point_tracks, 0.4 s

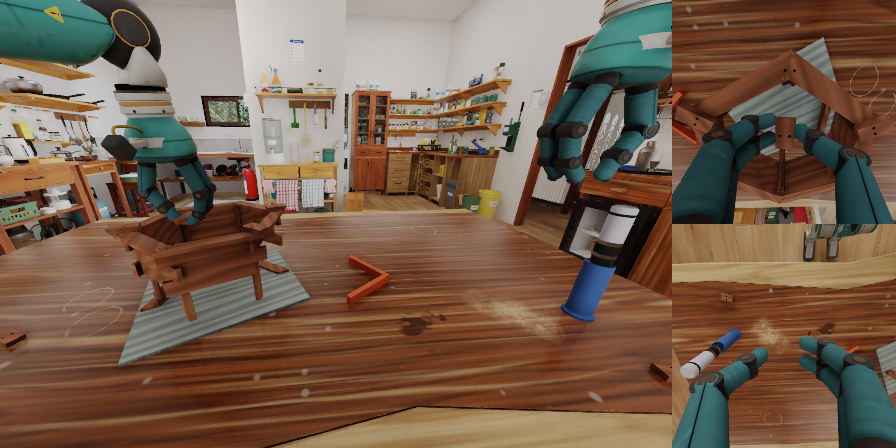R 304 -68 272, 0 94 34, -100 3 -8, 34, tips 0 -26 146, 12 25 147, -12 25 147. L -251 -17 374, 1 89 46, -100 1 1, 18, tips 0 19 145, 12 -16 147, -12 -16 147. Base. Head -5 20. Camera 322, 0 -94 -34
0: (628.7, 47.6, 0.232)
1: (605.0, 166.5, 0.274)
2: (564.7, 166.9, 0.270)
3: (0.000, -0.026, 0.146)
4: (0.012, 0.025, 0.147)
5: (-0.012, 0.025, 0.147)
10: (157.5, 136.2, 0.319)
11: (173.1, 213.0, 0.374)
12: (195.6, 212.8, 0.374)
13: (0.000, 0.019, 0.145)
14: (0.012, -0.016, 0.147)
15: (-0.012, -0.016, 0.147)
base: (0.000, 0.000, 0.000)
head: (-0.095, 0.351)

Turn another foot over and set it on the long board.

0: (628.4, 47.7, 0.232)
1: (604.9, 166.5, 0.274)
2: (564.8, 167.0, 0.270)
3: (0.000, -0.027, 0.146)
10: (149.8, 136.4, 0.307)
11: (171.9, 215.7, 0.362)
12: (185.6, 215.7, 0.361)
13: (0.000, 0.015, 0.144)
14: (0.012, -0.014, 0.146)
15: (-0.012, -0.011, 0.145)
